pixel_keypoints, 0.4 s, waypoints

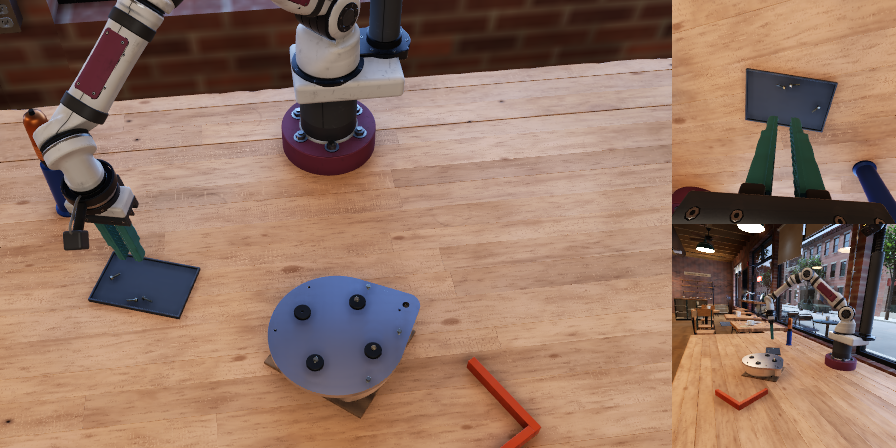R -301 40 1082, 9 57 82, -98 -9 17, 14. Camera 954, 0 -64 -77

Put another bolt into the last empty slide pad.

R245484545282560537269542545
